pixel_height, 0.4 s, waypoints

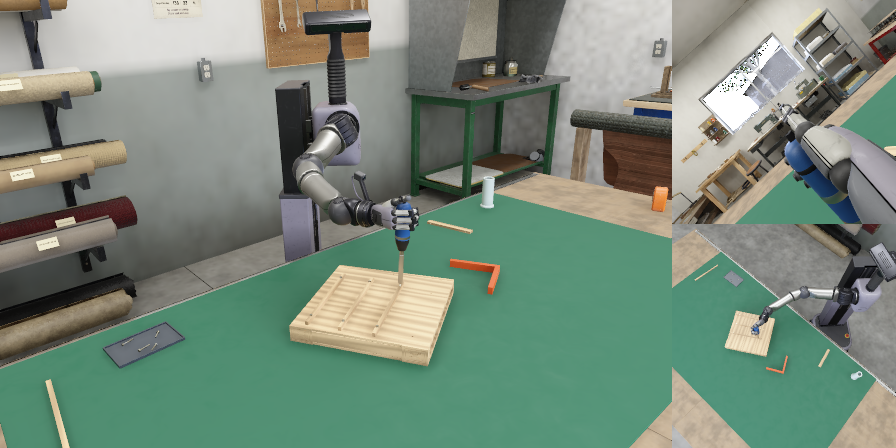R 175 413 1124, 99 -9 6, 6 -1 -100, 0, tips 57 79 67, 19 51 80, 4 45 78, -10 48 77. Base. Camera 654, -2 37 93, 100 4 0

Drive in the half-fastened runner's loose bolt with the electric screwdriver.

R416207241496500496500t497501500i500498497m500499497r500500498 B500500500
